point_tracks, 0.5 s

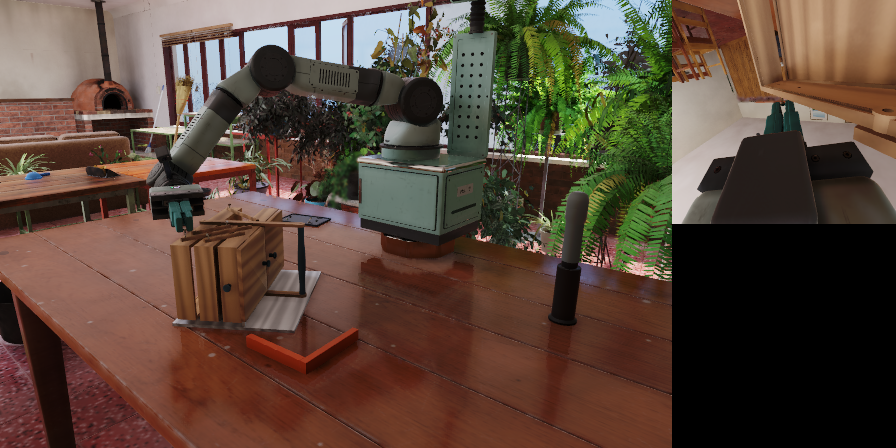R -268 -3 844, 39 41 -82, 92 -11 39, 6. Camera 1165, -1 -96 -27
0: (174.8, 196.3, 0.943)
1: (175.1, 221.8, 0.839)
2: (190.5, 220.3, 0.849)

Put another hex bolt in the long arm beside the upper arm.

0: (175.0, 198.5, 0.944)
1: (177.1, 224.1, 0.841)
2: (189.0, 222.9, 0.849)
